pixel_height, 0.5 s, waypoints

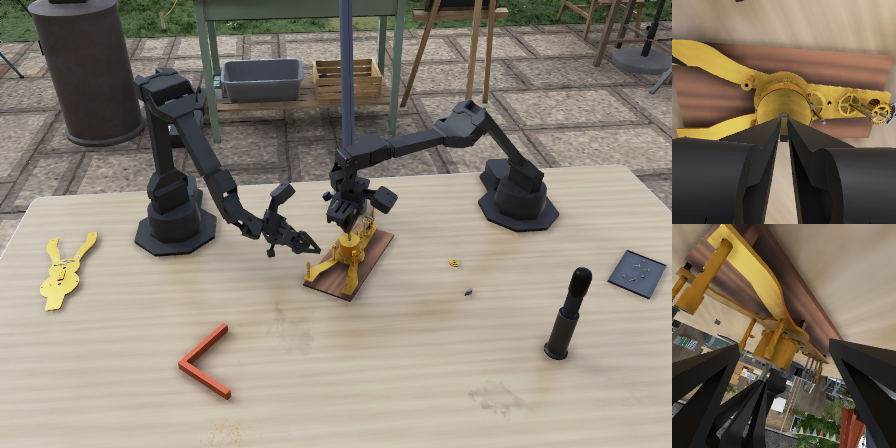R -56 849 1038, 82 56 15, -42 41 81, 66. L 34 812 1057, 5 99 9, 44 -10 89, 4. Camera 918, 0 60 80, 100 0 0

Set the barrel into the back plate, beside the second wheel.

L348230101500500500496
